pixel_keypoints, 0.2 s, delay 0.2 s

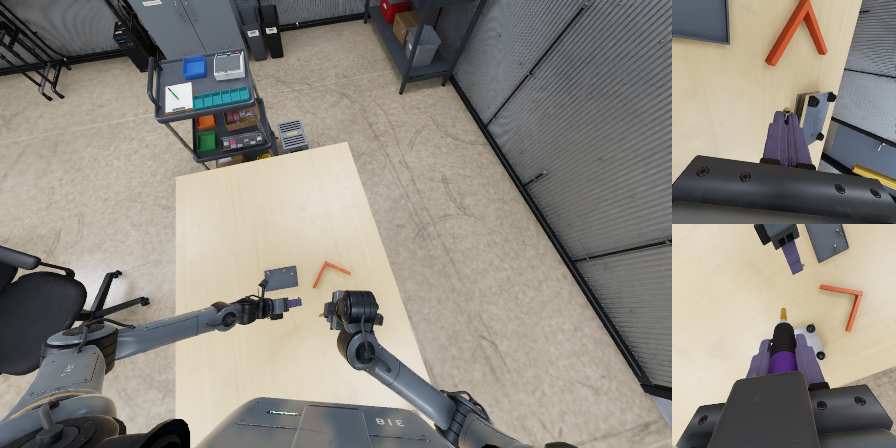R -11 268 674, -29 41 87, 6 -90 44, 29. L -152 310 884, 69 12 72, 71 -31 -63, 3. Base. Camera 1054, 0 -36 -93

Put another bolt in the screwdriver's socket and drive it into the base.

R500630502489640511489629492 L438636501468628488467626481 B500500500
